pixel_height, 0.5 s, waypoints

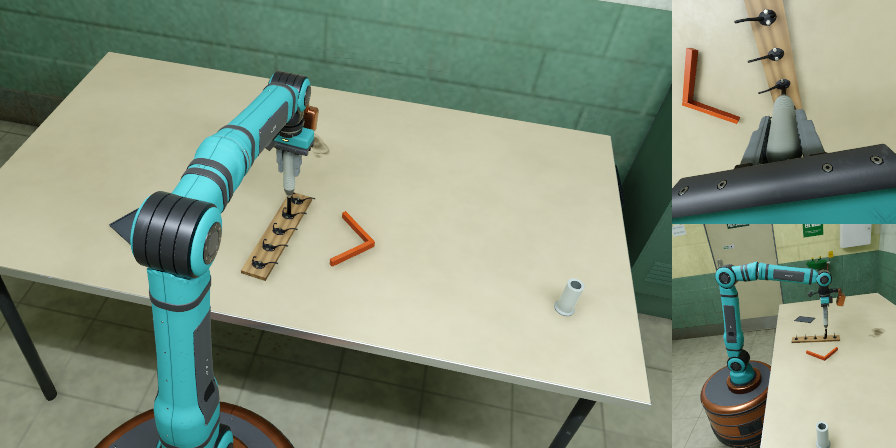R -60 1031 1221, 1 100 0, -94 1 34, 30. Base. Camera 1199, 4 71 71, 100 -5 0

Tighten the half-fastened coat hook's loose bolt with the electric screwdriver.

R295159164473500510471 B500499500
